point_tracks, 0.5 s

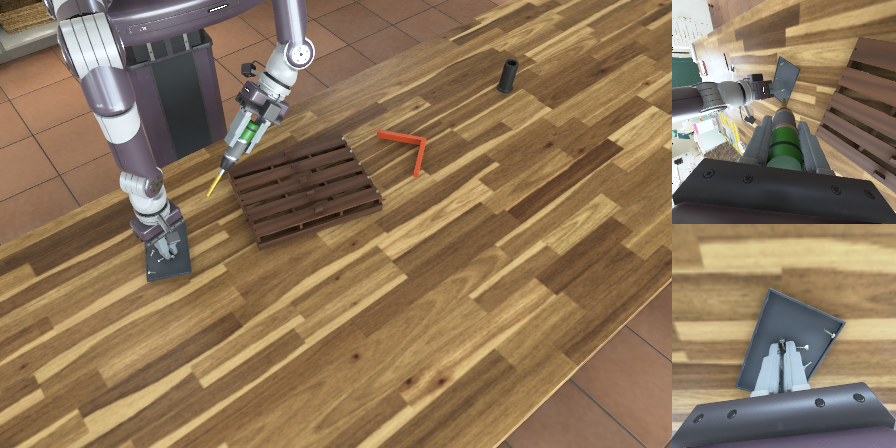R -376 58 1248, -1 64 77, -67 57 -48, 8. L -204 -172 1179, -55 79 26, 66 22 72, 33. Base. Camera 1022, 1 -63 -77
0: (153.8, 213.8, 1.156)
1: (171.8, 245.1, 1.255)
2: (161.6, 252.6, 1.241)
10: (267.9, 92.8, 1.148)
11: (248.1, 145.4, 1.199)
12: (228.4, 137.2, 1.160)
base: (0.000, 0.000, 0.000)

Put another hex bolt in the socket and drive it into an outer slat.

0: (153.9, 214.4, 1.155)
1: (171.8, 246.0, 1.254)
2: (162.2, 253.0, 1.241)
10: (268.1, 92.7, 1.147)
11: (242.3, 142.8, 1.186)
12: (234.4, 139.5, 1.171)
